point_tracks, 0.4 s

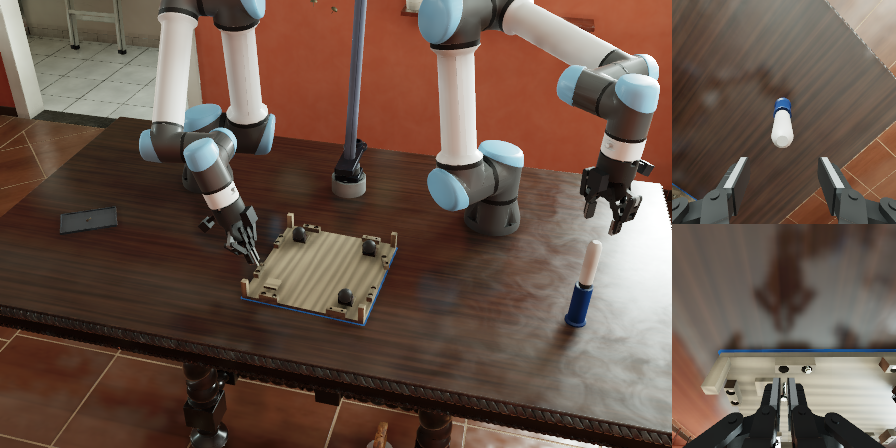R -205 72 1680, 35 84 42, 31 -53 79, 6. L 546 -13 1435, -2 83 55, 45 50 -74, 63. Camera 1075, 1 -83 -56
0: (228.9, 210.9, 1.629)
1: (247.4, 256.1, 1.670)
2: (251.8, 250.0, 1.690)
10: (615.8, 165.2, 1.369)
11: (616.6, 226.9, 1.404)
12: (587.1, 207.0, 1.465)

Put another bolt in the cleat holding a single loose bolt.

0: (228.8, 214.3, 1.636)
1: (247.7, 258.6, 1.678)
2: (251.1, 253.8, 1.694)
10: (615.8, 165.0, 1.369)
11: (616.6, 226.8, 1.404)
12: (587.0, 206.9, 1.465)
